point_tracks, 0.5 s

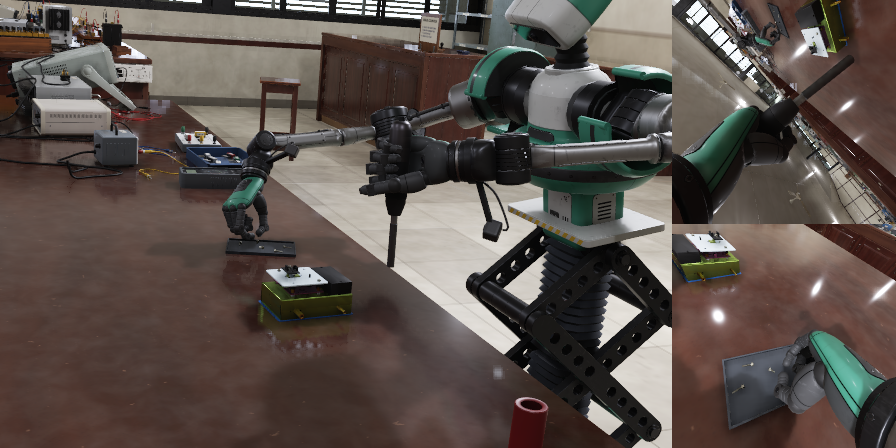R -173 34 1832, 23 97 10, -58 21 -78, 2, tips 17 34 106, 18 60 108, 6 43 74, -10 40 66, -21 39 60. L 32 -67 1235, -96 10 -26, 27 9 -96, 0, tips 35 -64 103, 20 -40 66, 5 -39 66, -9 -34 62, -22 -33 59. Base. Camera 540, 8 -96 -26
0: (241.7, 184.5, 1.820)
1: (258.2, 237.6, 1.840)
2: (251.5, 239.9, 1.823)
3: (0.017, 0.034, 0.106)
4: (0.018, 0.060, 0.108)
5: (0.006, 0.043, 0.074)
6: (-0.010, 0.040, 0.066)
7: (-0.021, 0.039, 0.060)
10: (433.5, 170.4, 1.267)
11: (358.8, 177.2, 1.226)
12: (354.7, 176.7, 1.245)
13: (0.035, -0.064, 0.103)
14: (0.020, -0.040, 0.066)
15: (0.005, -0.039, 0.066)
16: (-0.009, -0.034, 0.062)
17: (-0.022, -0.033, 0.059)
base: (0.000, 0.000, 0.000)

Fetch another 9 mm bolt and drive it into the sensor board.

0: (245.3, 188.2, 1.817)
1: (261.6, 241.5, 1.836)
2: (254.7, 243.8, 1.820)
3: (0.017, 0.034, 0.107)
4: (0.018, 0.059, 0.108)
10: (433.5, 169.7, 1.267)
11: (358.8, 177.0, 1.226)
12: (354.7, 176.4, 1.245)
13: (0.034, -0.065, 0.102)
14: (0.021, -0.046, 0.059)
15: (0.006, -0.045, 0.056)
16: (-0.010, -0.041, 0.055)
17: (-0.023, -0.040, 0.051)
